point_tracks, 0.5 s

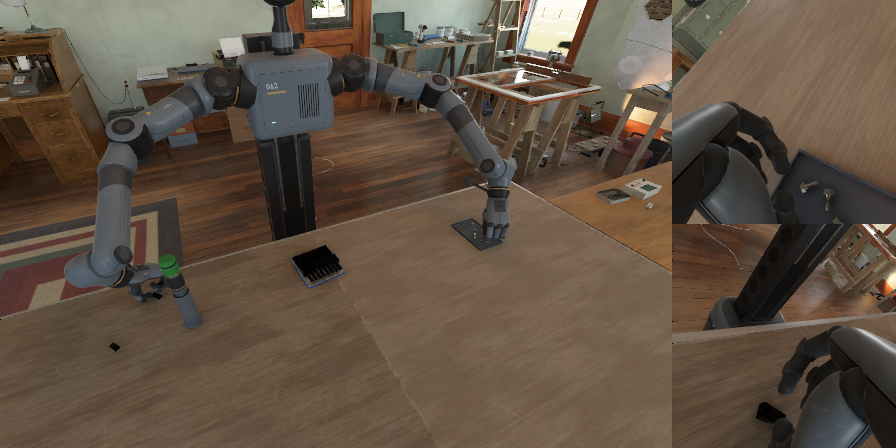R -505 194 927, 1 80 60, 52 -52 68, 11, tips 17 27 108, 26 66 109, 6 44 75, -13 41 66. L 495 46 1084, 1 80 60, 12 -60 79, 5, tips 17 -31 108, 25 -61 109, 6 -44 75, -13 -40 67. Base. Camera 722, -2 -80 -60
0: (140.1, 260.9, 0.855)
1: (151.0, 295.5, 0.917)
2: (160.7, 288.3, 0.938)
3: (0.017, 0.027, 0.108)
4: (0.026, 0.066, 0.109)
5: (0.006, 0.044, 0.075)
6: (-0.013, 0.041, 0.066)
10: (495.4, 206.9, 1.012)
11: (484.2, 234.7, 1.093)
12: (486.0, 239.5, 1.074)
13: (0.017, -0.031, 0.108)
14: (0.025, -0.061, 0.109)
15: (0.006, -0.044, 0.075)
16: (-0.013, -0.040, 0.067)
base: (0.000, 0.000, 0.000)

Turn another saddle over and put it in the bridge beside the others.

0: (139.5, 262.5, 0.861)
1: (150.3, 296.9, 0.923)
2: (160.0, 289.6, 0.944)
4: (0.025, 0.066, 0.109)
6: (-0.013, 0.041, 0.067)
10: (495.5, 207.0, 1.011)
11: (484.2, 234.8, 1.093)
12: (486.0, 239.5, 1.074)
13: (0.017, -0.032, 0.108)
